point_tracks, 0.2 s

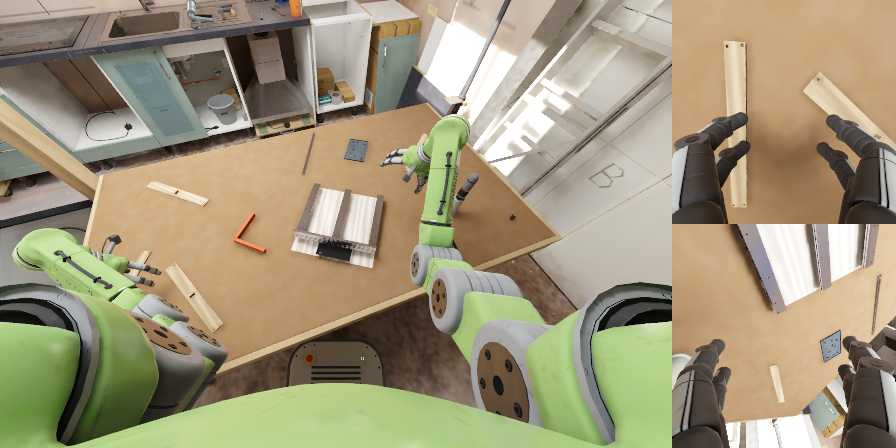R 227 -171 783, -15 14 98, -79 -61 -3, 126, tips 18 -74 147, 18 74 147, -18 74 147, -18 -74 147. L -626 168 731, 2 44 90, 100 5 -5, 87, tips 18 55 147, 18 -48 147, -18 -48 147, -18 49 147. Base. Head 0 58. Camera 1535, 0 -53 -85
0: (420.1, 157.7, 0.665)
1: (419.0, 185.8, 0.785)
2: (385.2, 159.1, 0.781)
3: (0.018, -0.074, 0.147)
4: (0.018, 0.074, 0.147)
5: (-0.018, 0.074, 0.147)
6: (-0.018, -0.074, 0.147)
10: (101.4, 265.6, 0.624)
11: (152.9, 277.2, 0.729)
12: (120.4, 275.2, 0.734)
13: (0.018, 0.055, 0.147)
14: (0.018, -0.048, 0.147)
15: (-0.018, -0.048, 0.147)
16: (-0.018, 0.049, 0.147)
base: (0.000, 0.000, 0.000)
head: (0.000, 1.011)

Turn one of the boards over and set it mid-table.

0: (420.2, 157.6, 0.666)
1: (419.1, 185.8, 0.785)
2: (385.2, 159.1, 0.781)
10: (81.6, 275.0, 0.616)
11: (134.3, 283.8, 0.723)
12: (107.1, 281.2, 0.728)
13: (0.018, 0.046, 0.147)
14: (0.018, -0.037, 0.137)
15: (-0.018, -0.037, 0.137)
16: (-0.018, 0.037, 0.137)
